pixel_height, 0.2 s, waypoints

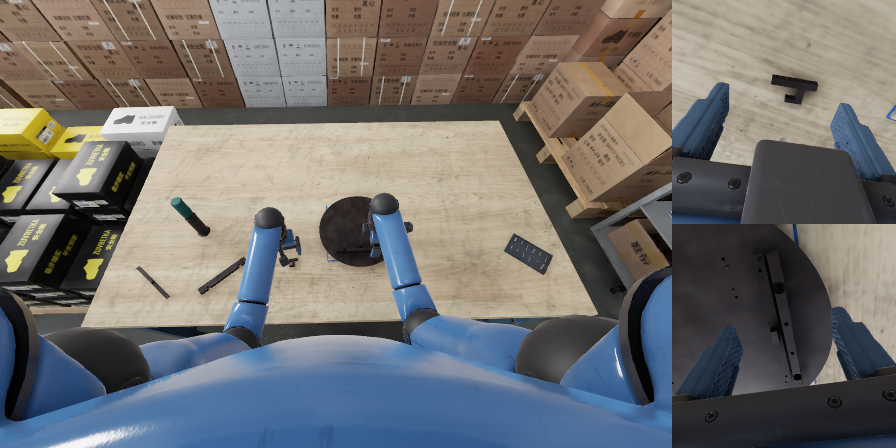R 130 798 386, 0 100 0, 4 0 -100, 80. L -180 820 356, 0 100 1, 98 0 19, 94. Base. Camera 894, 0 87 50, 100 0 0

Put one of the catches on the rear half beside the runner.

R373242096 L287254067500500499500 B500500500
